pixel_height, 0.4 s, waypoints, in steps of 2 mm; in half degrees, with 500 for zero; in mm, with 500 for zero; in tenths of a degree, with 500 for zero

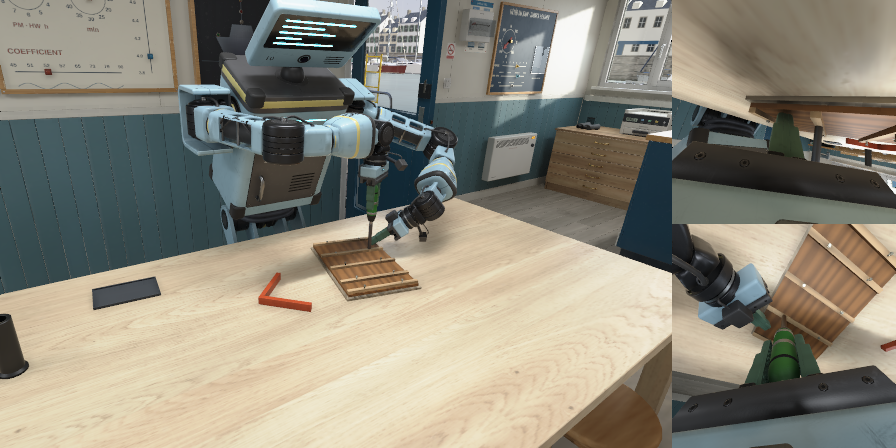R 121 392 1160, 0 100 0, -43 0 -90, 30. L 137 531 1207, -76 63 13, -18 0 -98, 0. Base. Camera 1321, 1 37 93, 100 -3 0

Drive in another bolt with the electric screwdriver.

R372204462500500500471 L372241392500500499500
